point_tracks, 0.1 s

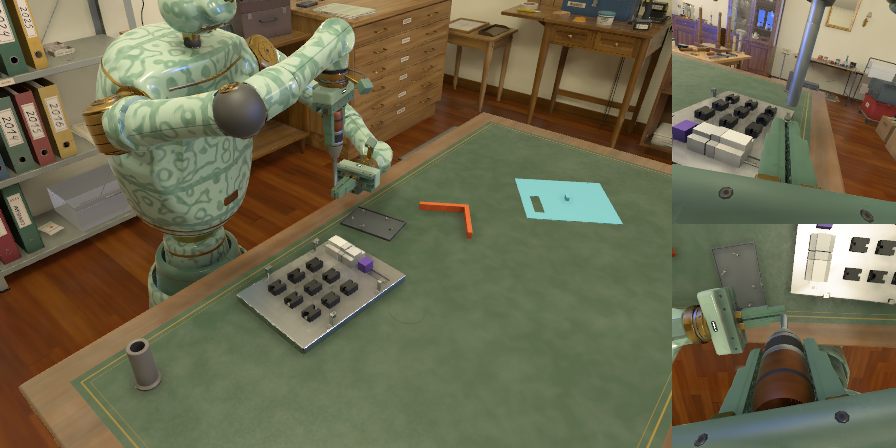R -3 -200 1168, 2 82 57, -45 51 -73, 38. L 3 -78 1262, -53 49 -69, -85 -30 44, 2. Base. Camera 775, -1 -82 -57
0: (332.7, 82.7, 1.100)
1: (339.3, 129.7, 1.189)
2: (327.7, 139.5, 1.147)
10: (360.6, 170.7, 1.345)
11: (332.6, 190.1, 1.266)
12: (340.2, 192.5, 1.257)
base: (0.000, 0.000, 0.000)

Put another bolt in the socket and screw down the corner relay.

0: (332.6, 82.2, 1.099)
1: (338.2, 130.1, 1.185)
2: (328.7, 138.2, 1.150)
10: (360.4, 171.3, 1.344)
11: (332.7, 187.8, 1.261)
12: (339.7, 189.9, 1.252)
